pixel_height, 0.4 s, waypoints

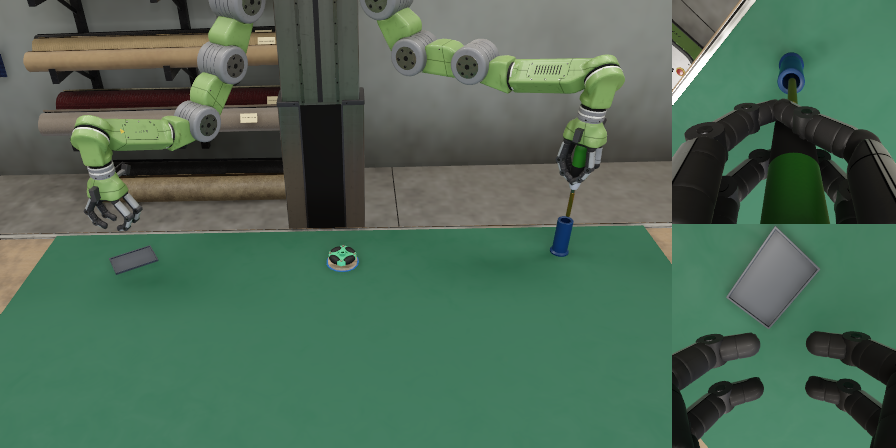R -581 821 1259, 0 100 0, 95 0 -32, 30, tips 18 -23 131, 18 23 131, -18 23 131, -18 -23 131. L 558 736 1294, -9 100 -3, 69 4 -72, 0, tips 21 -1 142, 18 -8 147, -18 2 142, -18 10 146. Base. Camera 963, -2 55 83, 100 3 0

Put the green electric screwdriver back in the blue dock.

R117225142500500500500t500500500i500501500m500500500r500500500 L569193175499500501500t497478484i500547460m500534471r500454463 B500500500
